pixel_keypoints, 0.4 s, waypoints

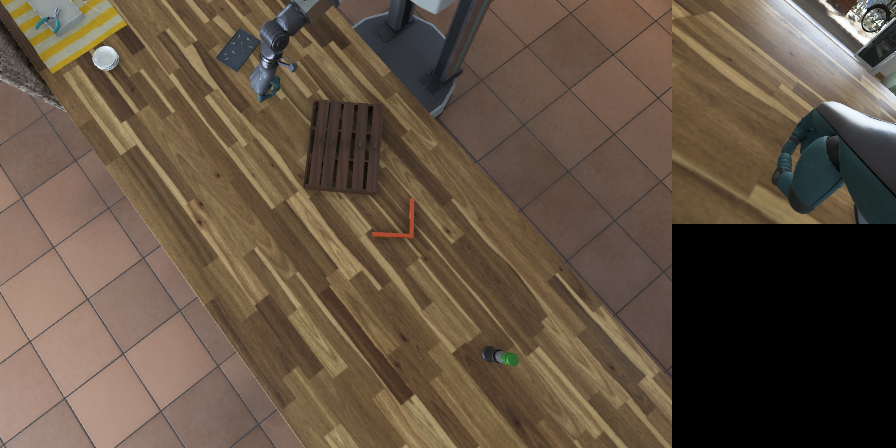R -215 -436 1496, 21 17 96, -76 65 5, 0, tips 18 43 103, 20 54 102, 7 33 76, -8 30 69, -17 31 61. Base. Camera 1434, -2 -21 -98

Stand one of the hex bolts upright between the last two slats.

R441308483455332483450336484t500501499i500499499m500500500r500500499l501500501
